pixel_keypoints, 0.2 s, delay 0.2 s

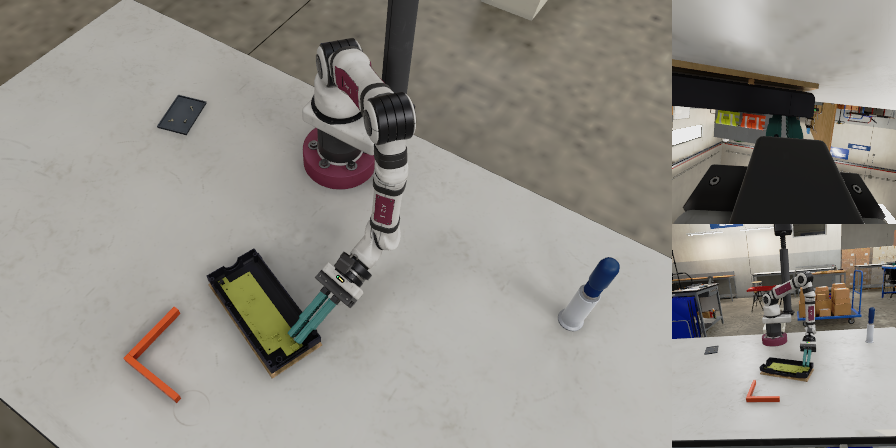R -70 203 1124, -65 76 -7, 72 59 -37, 6. Camera 1086, 0 -56 -83

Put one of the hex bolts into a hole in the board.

R503588500453651503469673498
